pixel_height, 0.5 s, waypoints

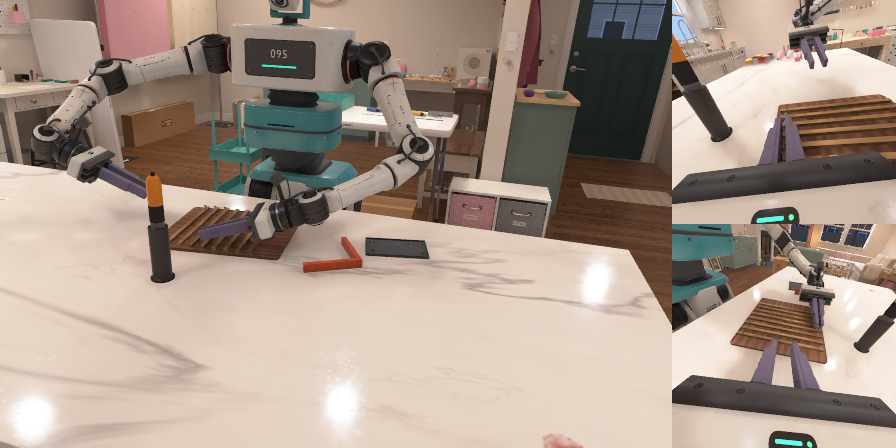R -459 398 1193, 90 44 -5, -6 0 -100, 25. L -283 455 1070, -96 29 5, 6 1 100, 6. Base. Camera 495, 1 37 93, 100 -4 0

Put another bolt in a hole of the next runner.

R144189098501501500500 L205233038500500500494 B500500500
